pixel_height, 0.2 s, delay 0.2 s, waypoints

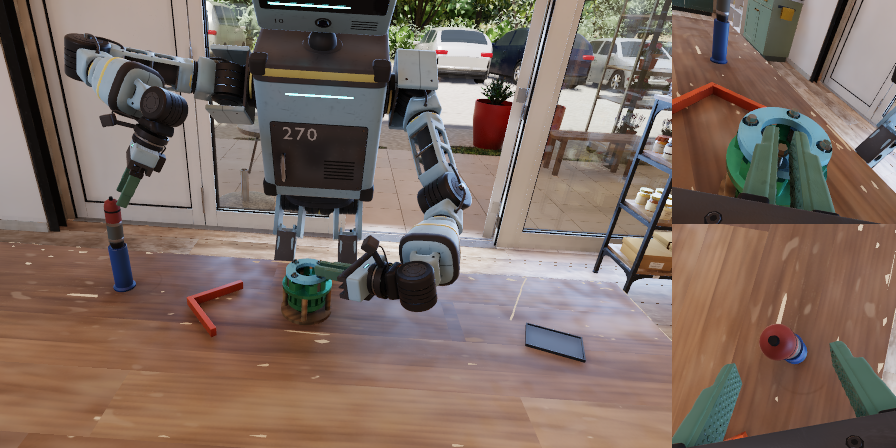R -437 379 873, -45 87 -20, -40 0 91, 72. L 1 482 775, -82 20 54, 54 -3 84, 10. Base. Camera 609, 2 44 90, 100 -5 0

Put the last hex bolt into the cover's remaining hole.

R122193231501500500500 L323267128500495500490 B500500500
